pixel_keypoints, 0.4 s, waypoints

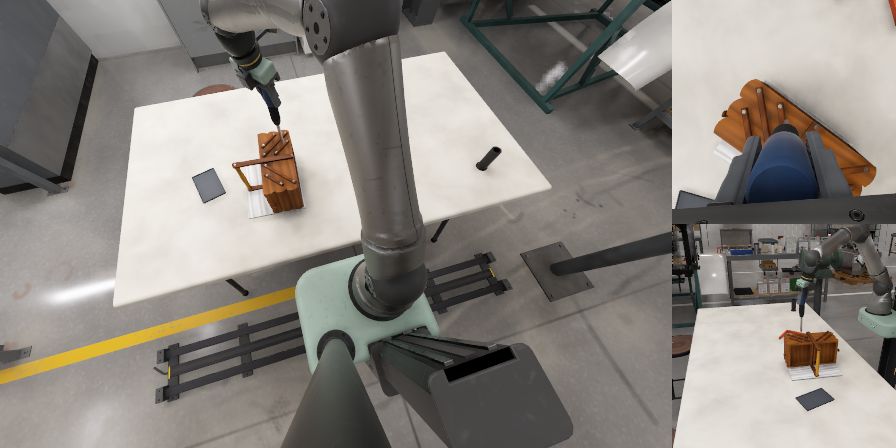R -187 -360 645, 14 22 96, 81 54 -24, 34. Base. Camera 793, 0 -40 -91

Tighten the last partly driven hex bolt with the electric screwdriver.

R417252514431305509443314513 B500500500
